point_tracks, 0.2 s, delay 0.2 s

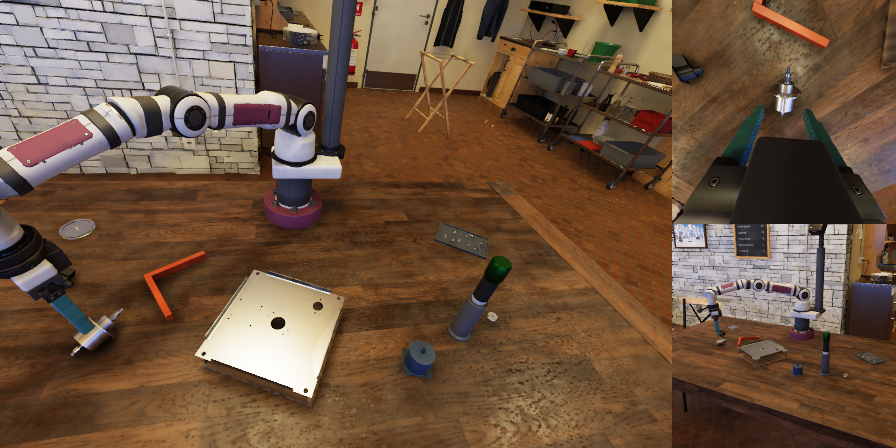R -430 149 505, -6 73 68, 85 39 -35, 59. Camera 1329, 11 -77 -62
0: (26.4, 267.4, 0.424)
1: (58.5, 302.5, 0.519)
2: (85.3, 326.5, 0.491)

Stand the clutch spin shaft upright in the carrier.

0: (42.1, 286.9, 0.450)
1: (71.5, 317.4, 0.545)
2: (94.7, 339.9, 0.518)
